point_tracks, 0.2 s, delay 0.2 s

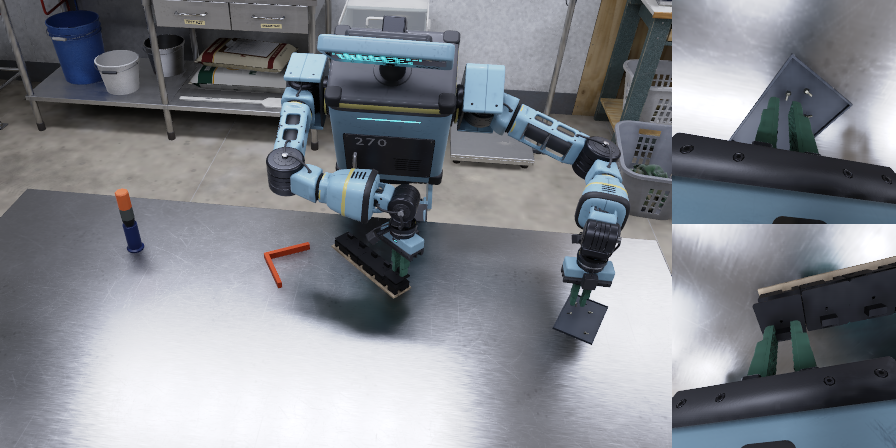R 166 116 1597, 1 80 60, -61 -47 63, 17. L 608 192 1552, 0 79 61, 99 10 -13, 13. Base. Camera 1133, 0 -79 -61
0: (401.4, 231.2, 1.525)
1: (403.9, 271.5, 1.585)
2: (394.2, 264.2, 1.609)
10: (589.0, 263.5, 1.478)
11: (583.7, 300.0, 1.550)
12: (570.1, 298.5, 1.554)
base: (0.000, 0.000, 0.000)

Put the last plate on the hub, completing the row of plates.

0: (401.8, 233.8, 1.529)
1: (402.1, 272.2, 1.595)
2: (396.8, 268.2, 1.608)
